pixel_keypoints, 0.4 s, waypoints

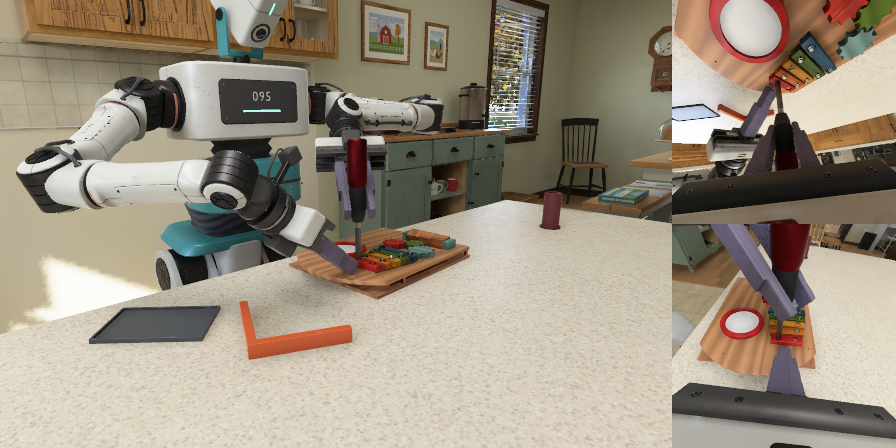R 20 69 717, 61 49 63, 64 17 -75, 0. L 39 -24 712, 9 76 -65, 100 -5 8, 29. Base. Camera 283, -2 -97 -25

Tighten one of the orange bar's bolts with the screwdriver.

R464512501506559503516565498 L514410501528481500517482503 B500500500
